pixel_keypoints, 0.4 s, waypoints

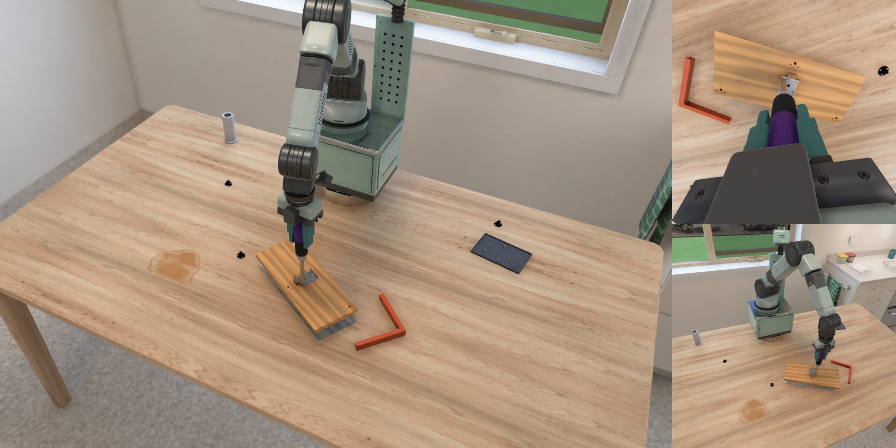R -83 34 1390, -1 75 66, -86 -35 38, 30. Camera 1160, 1 -75 -66

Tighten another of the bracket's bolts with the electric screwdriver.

R463464503468525507461520499
